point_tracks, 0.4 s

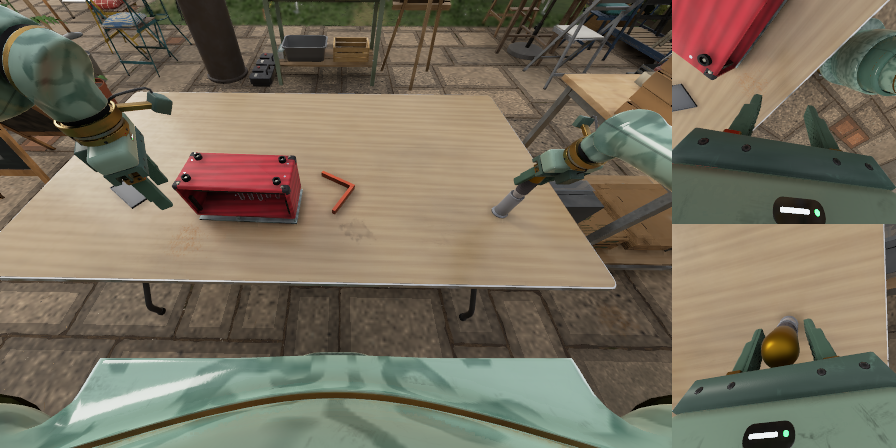R 531 -119 610, 1 21 98, 100 0 -1, 54. L -329 -64 421, 0 54 84, 49 73 -48, 60. Base. Head 0 57. Camera 592, 0 -54 -84
0: (576.0, 157.3, 0.493)
1: (516.2, 179.2, 0.611)
2: (543.6, 179.3, 0.610)
10: (104.6, 132.5, 0.320)
11: (162.5, 203.5, 0.402)
12: (157.6, 175.4, 0.440)
base: (0.000, 0.000, 0.000)
head: (0.000, 0.996)

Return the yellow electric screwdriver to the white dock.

0: (576.8, 156.7, 0.492)
1: (514.6, 178.8, 0.609)
2: (546.4, 178.9, 0.608)
10: (104.6, 132.4, 0.320)
11: (162.6, 203.5, 0.402)
12: (157.7, 175.4, 0.439)
